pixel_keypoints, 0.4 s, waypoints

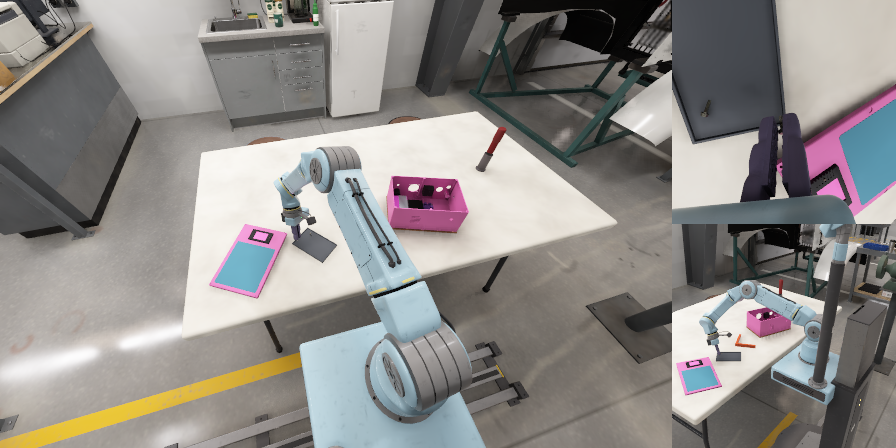R -148 44 932, 7 89 44, -43 43 -79, 6. Base. Camera 1565, 0 -63 -78

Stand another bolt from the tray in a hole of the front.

R447470471453507495453511505
